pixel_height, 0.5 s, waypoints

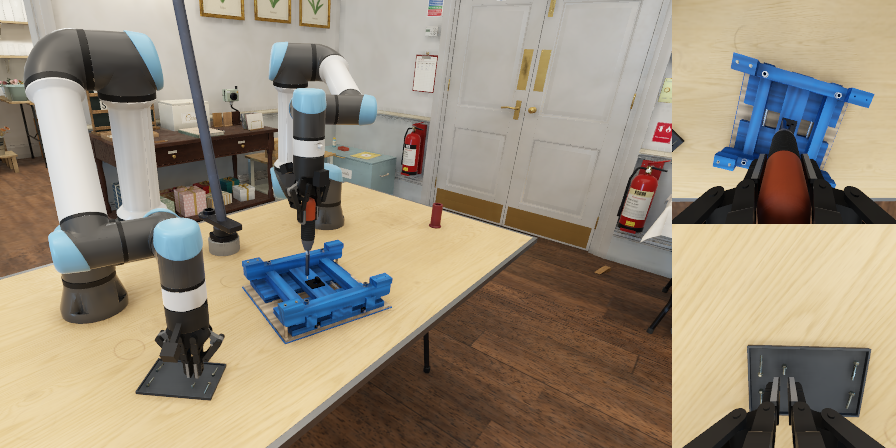R -256 575 648, 0 100 1, -100 0 4, 8. L -55 378 986, 0 100 0, 68 0 74, 36. Camera 624, 1 38 92, 100 -4 0

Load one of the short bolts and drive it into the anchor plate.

R192364048500500500501 L307216233500500500465
